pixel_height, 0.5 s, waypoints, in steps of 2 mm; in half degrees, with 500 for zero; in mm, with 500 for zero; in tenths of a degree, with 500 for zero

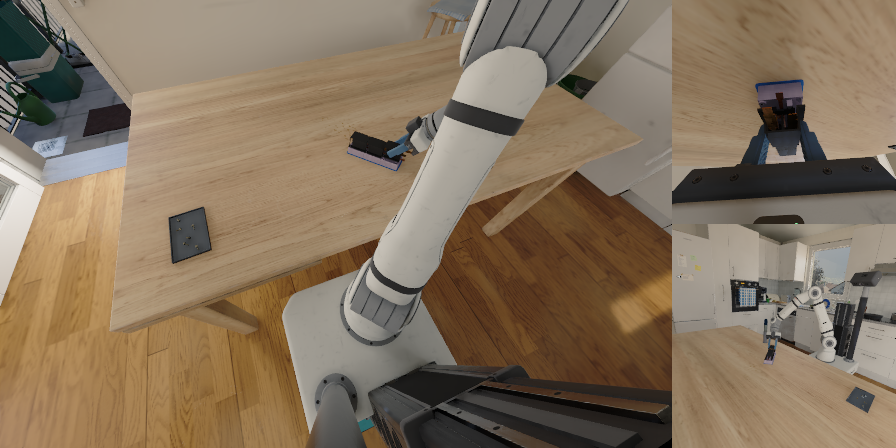R 182 496 567, -56 77 29, -47 -1 -88, 37. Base. Camera 1314, 0 86 51, 100 0 0

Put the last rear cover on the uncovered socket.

R393150405500500500494 B500500500
